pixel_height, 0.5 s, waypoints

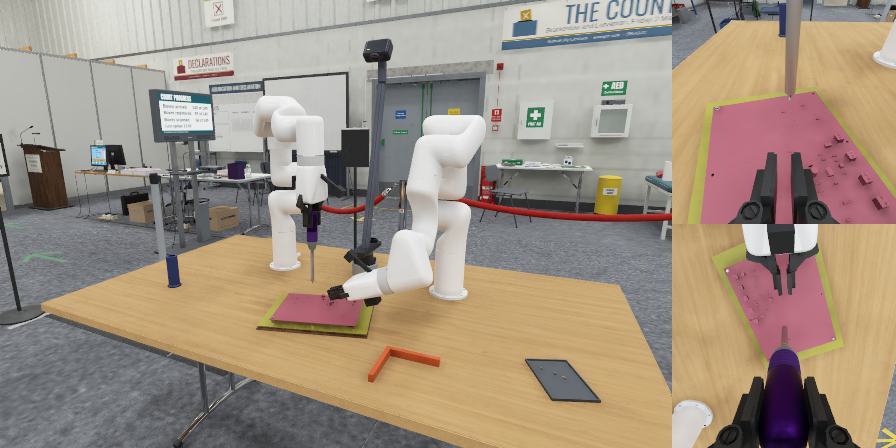R -73 245 1129, -1 100 1, -51 0 -86, 31. L -1 458 1088, -83 37 41, 44 -1 90, 11. Camera 547, 0 23 97, 100 1 0

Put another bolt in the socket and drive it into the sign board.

R291222269499501500469 L367293101513490474500
